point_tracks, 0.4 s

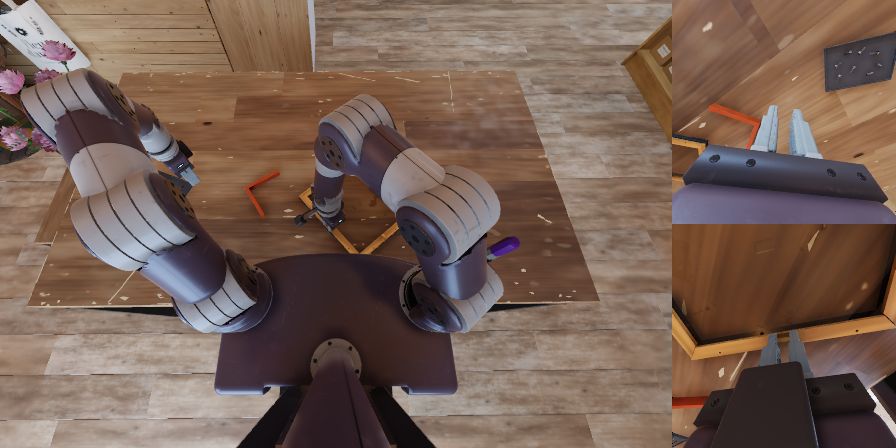R -21 -1 849, 0 37 93, 65 70 -29, 17. L -427 -138 779, 1 37 93, -72 -64 26, 20. Base. Head 0 68. Camera 823, 0 -37 -93
0: (327.4, 206.7, 0.738)
1: (324.8, 218.8, 0.855)
2: (332.1, 226.8, 0.844)
10: (166.0, 150.8, 0.668)
11: (186.5, 172.3, 0.785)
12: (194.3, 180.4, 0.774)
base: (0.000, 0.000, 0.000)
head: (-0.001, 1.185)

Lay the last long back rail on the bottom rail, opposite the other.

0: (327.7, 206.9, 0.741)
1: (326.7, 220.7, 0.855)
2: (330.7, 225.1, 0.850)
10: (166.0, 150.8, 0.668)
11: (186.5, 172.3, 0.785)
12: (194.2, 180.4, 0.774)
